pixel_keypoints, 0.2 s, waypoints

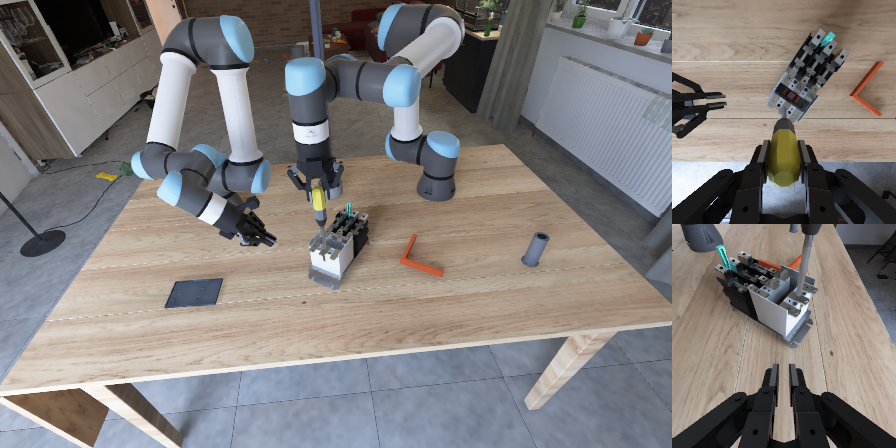R -195 41 910, 75 48 47, 8 63 -77, 11. L -44 -76 789, 5 75 66, 100 -9 2, 30. Camera 760, -6 -76 -65

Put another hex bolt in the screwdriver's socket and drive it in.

R393490499431515499430526499 L476388502485453501477454502
